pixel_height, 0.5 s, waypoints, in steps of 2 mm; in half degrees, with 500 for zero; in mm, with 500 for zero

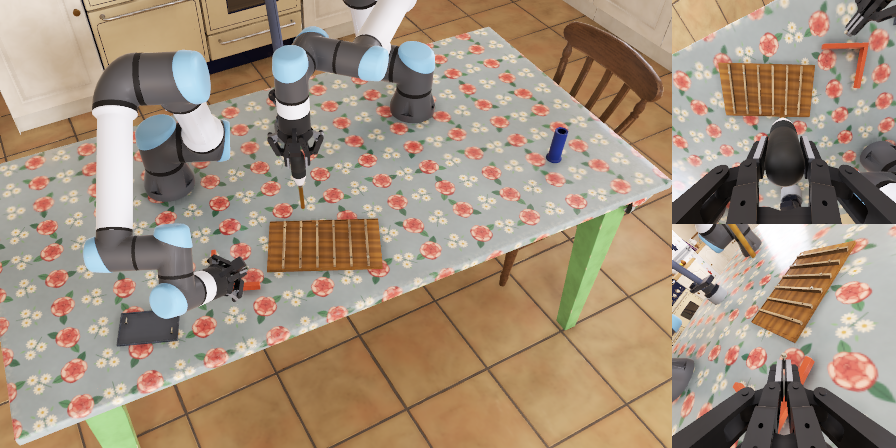R -259 1290 1034, 40 56 72, 55 48 -68, 2. L -109 1082 1221, 0 100 0, -100 0 -5, 36. Camera 2151, -1 73 68, 100 1 0

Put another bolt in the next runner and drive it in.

R272263424512477434498 L293179530498472503491
